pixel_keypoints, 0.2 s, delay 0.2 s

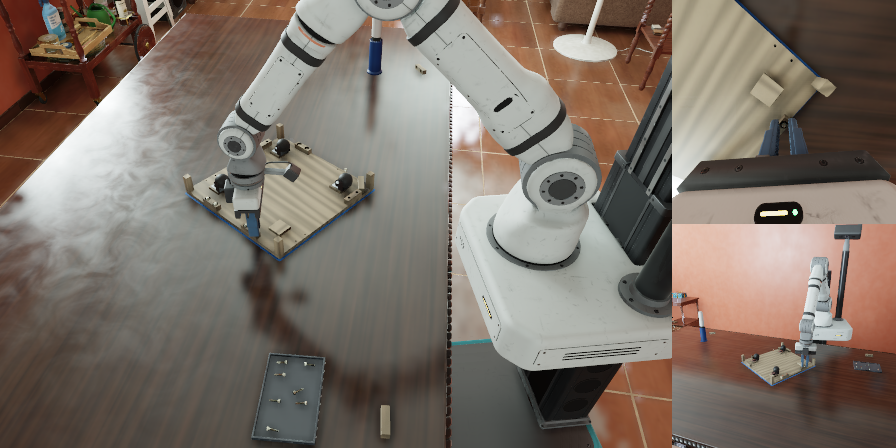R -167 6 1078, 0 73 68, 3 68 -73, 13. Base. Camera 776, 0 -73 -68

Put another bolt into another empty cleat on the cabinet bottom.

R411429493 B500500500
